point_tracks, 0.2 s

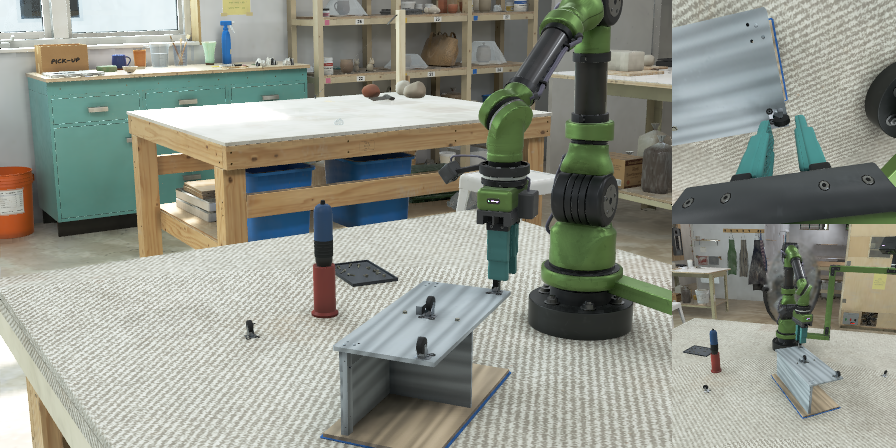R 238 63 1372, 2 97 24, 45 -22 86, 28. Camera 540, -2 -97 -23
0: (503.1, 184.6, 1.343)
1: (496.4, 271.4, 1.351)
2: (506.4, 262.6, 1.392)

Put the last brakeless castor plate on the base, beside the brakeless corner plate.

0: (503.3, 175.4, 1.340)
1: (496.6, 262.4, 1.348)
2: (506.7, 254.0, 1.389)
